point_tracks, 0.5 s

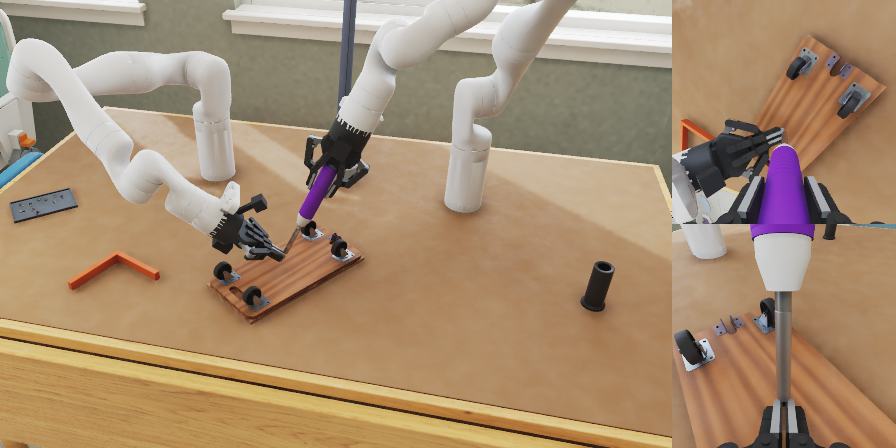R -132 59 1320, 75 48 45, 12 57 -81, 2. L -27 -81 1241, -44 76 47, 88 48 5, 37. Camera 868, 0 -82 -57
0: (225.6, 223.7, 1.266)
1: (272.5, 247.7, 1.329)
2: (272.9, 254.1, 1.311)
10: (348.9, 132.2, 1.185)
11: (334.1, 189.2, 1.243)
12: (309.1, 175.5, 1.240)

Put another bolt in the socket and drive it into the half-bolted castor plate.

0: (226.6, 222.5, 1.265)
1: (273.8, 246.6, 1.327)
2: (274.2, 252.3, 1.311)
10: (351.0, 130.4, 1.183)
11: (333.5, 186.2, 1.241)
12: (312.9, 174.8, 1.238)
